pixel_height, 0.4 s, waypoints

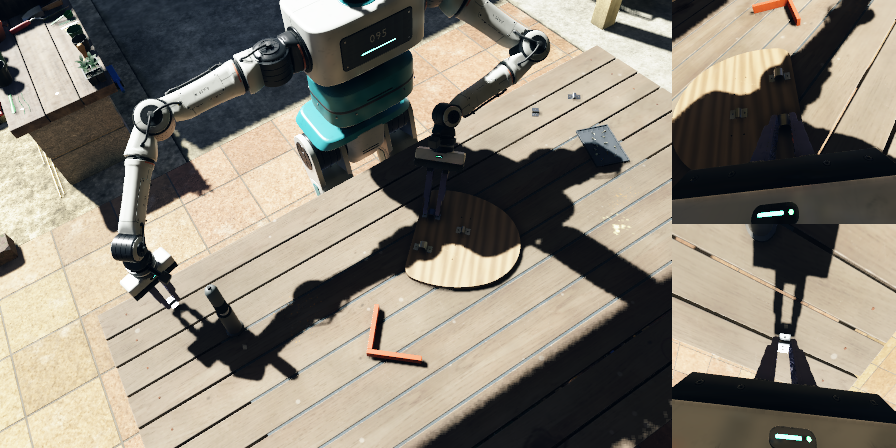R -592 1255 675, 0 100 0, -67 0 -74, 19. L 117 1253 909, -19 76 -62, -96 0 30, 21. Base. Camera 1287, -10 81 57, 99 12 0

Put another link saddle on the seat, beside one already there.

R184286080501499500481 L436191086503500499515 B500500500
